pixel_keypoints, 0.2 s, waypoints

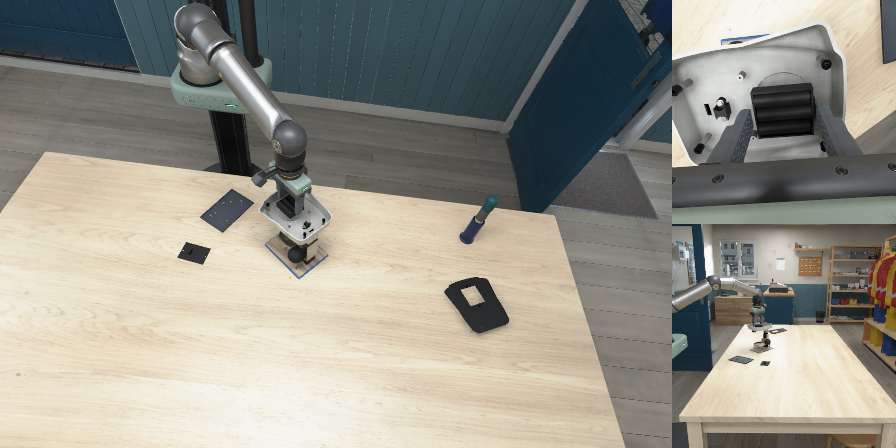R -123 -60 1024, -9 56 82, -69 -63 35, 60. Base. Camera 1788, 9 -57 -82

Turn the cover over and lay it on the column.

R453412484463473485444446486 B500500500
